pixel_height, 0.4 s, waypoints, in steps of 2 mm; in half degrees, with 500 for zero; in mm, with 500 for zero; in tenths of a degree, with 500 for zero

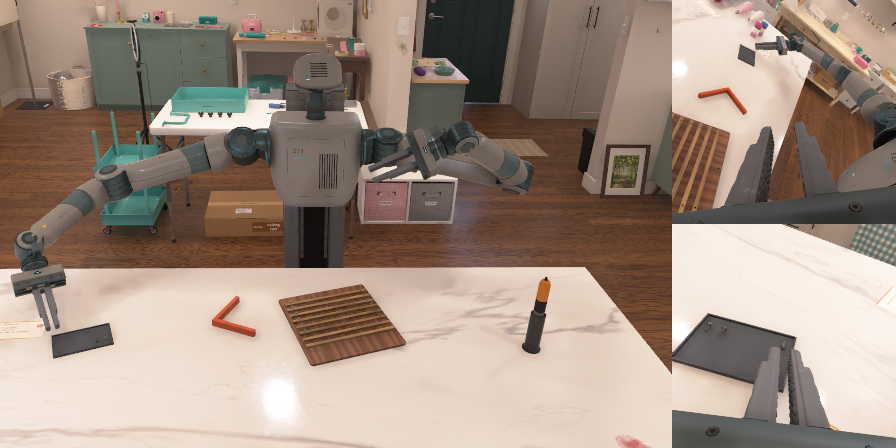R -725 968 1287, 47 50 -73, -83 -3 -55, 10. L 125 625 1548, -91 42 -3, -33 -65 69, 24. Base. Camera 1775, 1 45 89, 100 -3 0

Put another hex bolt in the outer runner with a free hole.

R051328397499503495500 L374173575500500500500 B500500500
